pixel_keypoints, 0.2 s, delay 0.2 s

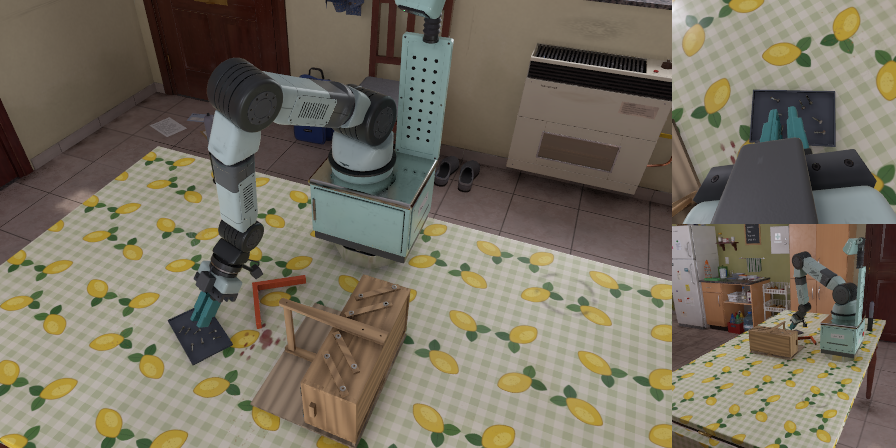R -298 209 1187, -43 88 21, -71 -47 52, 14. Camera 1735, -2 -76 -64

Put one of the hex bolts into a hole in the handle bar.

R385574523366649512357636513
